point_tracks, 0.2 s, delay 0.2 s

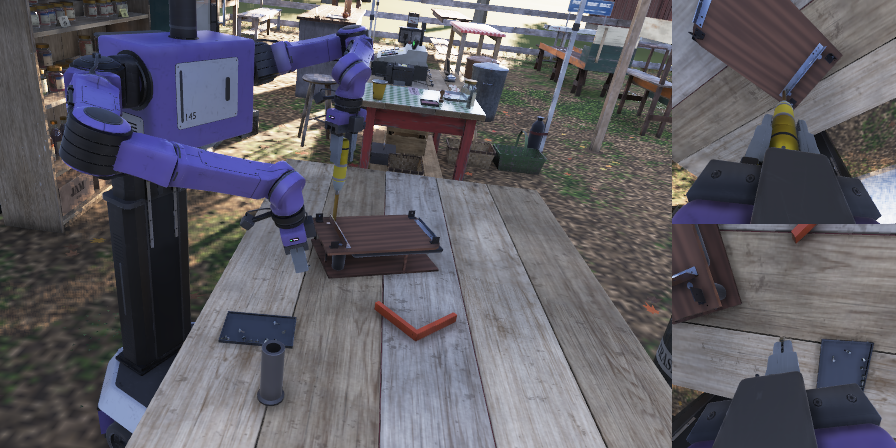R -77 90 1114, 14 80 59, 19 56 -80, 2. L 15 -170 1294, -10 89 44, -74 23 -64, 34. Base. Camera 685, 10 -89 -45
0: (289.4, 220.2, 1.044)
1: (299.2, 261.0, 1.123)
2: (300.5, 267.2, 1.106)
10: (346.2, 109.3, 1.241)
11: (333.0, 157.6, 1.277)
12: (348.4, 154.4, 1.311)
base: (0.000, 0.000, 0.000)

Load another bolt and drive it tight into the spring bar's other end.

0: (313.3, 205.5, 1.083)
1: (326.3, 239.3, 1.174)
2: (330.2, 244.3, 1.160)
10: (346.2, 109.5, 1.241)
11: (338.1, 156.8, 1.288)
12: (343.9, 155.6, 1.301)
